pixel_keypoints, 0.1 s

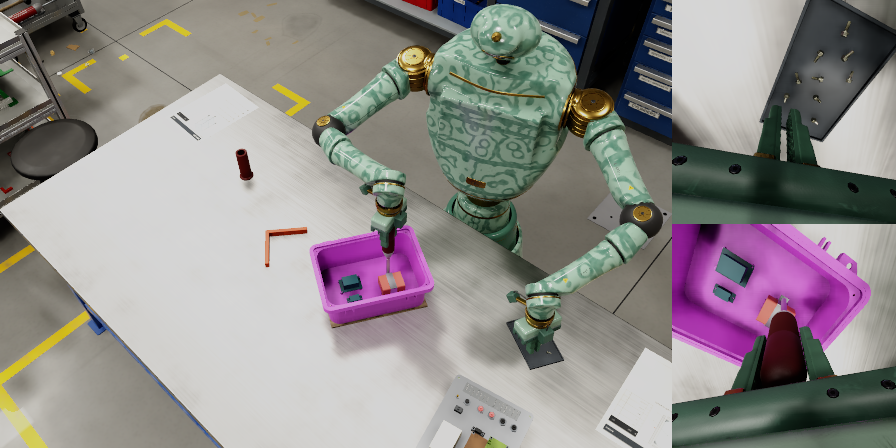R 143 37 1686, 6 64 76, 54 -66 52, 35. L 515 323 1627, 11 72 69, 91 -34 22, 8. Base. Camera 1521, -6 -64 -76

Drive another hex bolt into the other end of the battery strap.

R552475500547526502555511498 L700640500700678501689686499
